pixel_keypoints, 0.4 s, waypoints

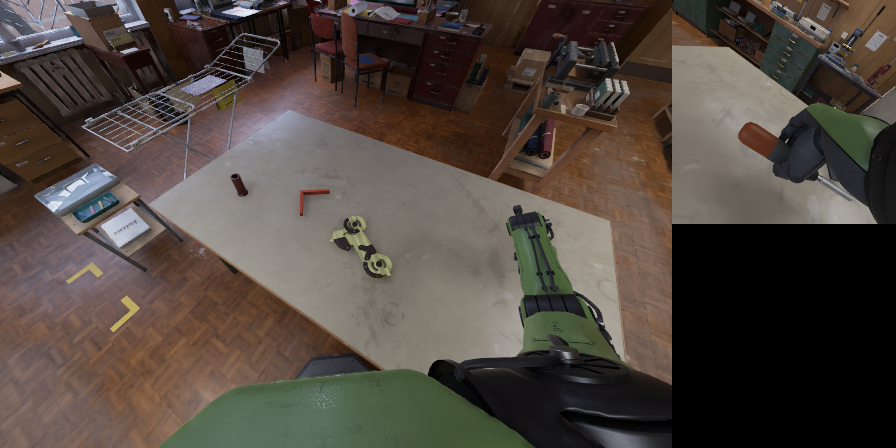R 627 118 744, 9 51 86, 94 24 -24, 29, tips 14 28 124, 23 72 125, 6 72 125, -11 43 55. Base. Head -5 54. Camera 1505, 0 -59 -81

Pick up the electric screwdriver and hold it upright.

R723511473690522488701525494t502528489i498485496m499486495r500500500 B500500500
